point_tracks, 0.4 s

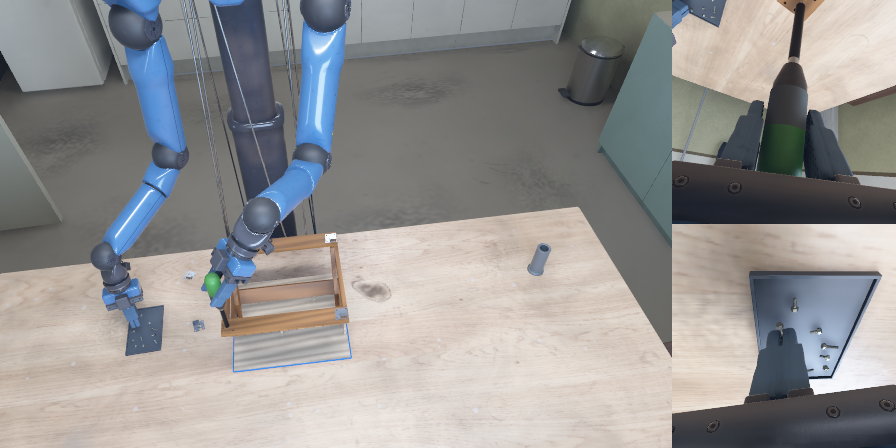R -568 275 1477, 14 85 50, 93 -29 22, 2. L -271 154 1153, -53 78 34, 54 62 -57, 39. Base. Camera 2051, -3 -67 -74
0: (119.1, 286.7, 1.417)
1: (130.0, 321.5, 1.475)
2: (137.9, 319.0, 1.480)
10: (237.6, 251.8, 1.112)
11: (217.7, 302.4, 1.136)
12: (207.0, 283.9, 1.170)
base: (0.000, 0.000, 0.000)

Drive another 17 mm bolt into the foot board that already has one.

0: (116.9, 287.4, 1.378)
1: (137.3, 318.1, 1.448)
2: (143.7, 316.6, 1.444)
10: (237.9, 253.3, 1.115)
11: (217.2, 301.9, 1.143)
12: (208.4, 286.6, 1.170)
